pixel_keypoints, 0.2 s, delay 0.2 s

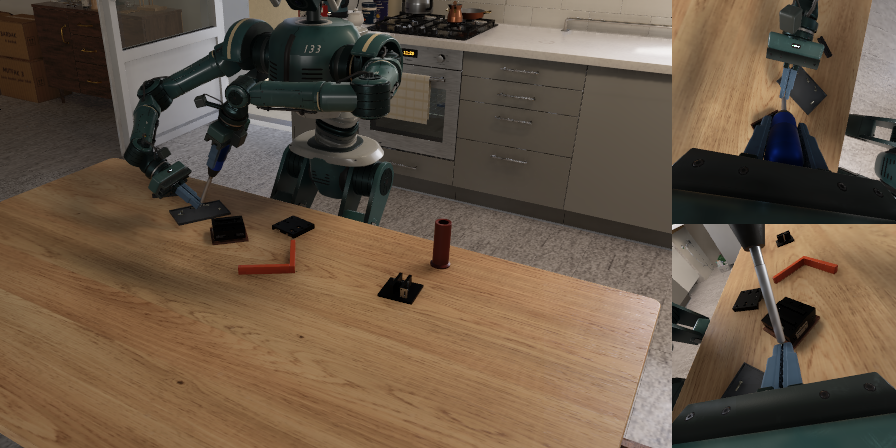R -366 -56 1727, 76 64 -6, -45 47 -76, 2. L -295 -160 1623, -39 67 63, 46 -45 76, 35. Base. Camera 1551, 0 -89 -45

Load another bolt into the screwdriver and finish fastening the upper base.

R328424500363465498360469502 L395347501385402492377403510
